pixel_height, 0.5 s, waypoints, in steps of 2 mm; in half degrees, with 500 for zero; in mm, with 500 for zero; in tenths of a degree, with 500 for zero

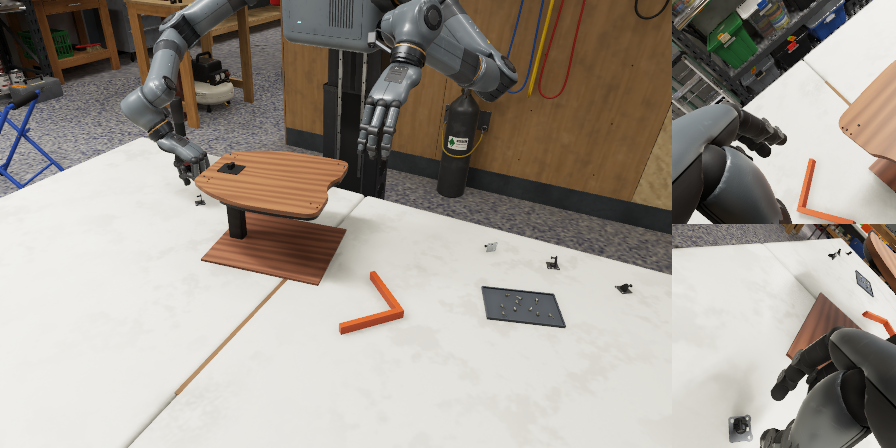R -354 576 1096, 0 100 0, 97 0 -23, 13, tips 17 26 123, 25 67 125, 6 44 75, -13 40 67. L 92 340 839, 0 100 0, 46 0 89, 96, tips 17 13 122, 29 -106 123, 6 -107 125, -18 -107 121. Base. Camera 1406, 1 54 84, 100 -2 0

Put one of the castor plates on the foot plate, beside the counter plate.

R194181415500466500501t500499500i501500500m500500500r500500499 L379137533500500500500
